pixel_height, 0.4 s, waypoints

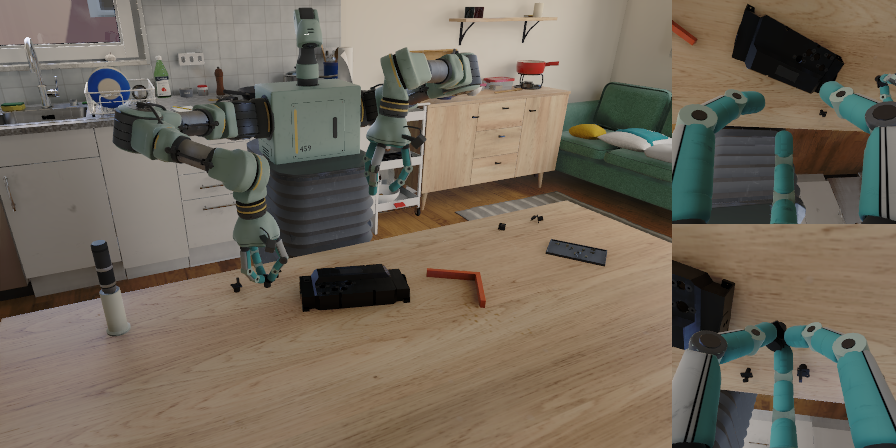R -158 521 891, 7 100 5, -100 7 5, 11, tips 0 -16 146, 9 4 143, -13 7 145. L 96 349 993, -14 99 -6, -42 -12 -90, 50, tips 0 43 150, 24 -14 147, -24 -14 147. Base. Camera 625, 0 41 91, 100 1 0

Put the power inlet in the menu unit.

R305261115499446487489t500504498i498499499m504494497 L378214196510422523520t500504497i514492500m486492500 B500500500
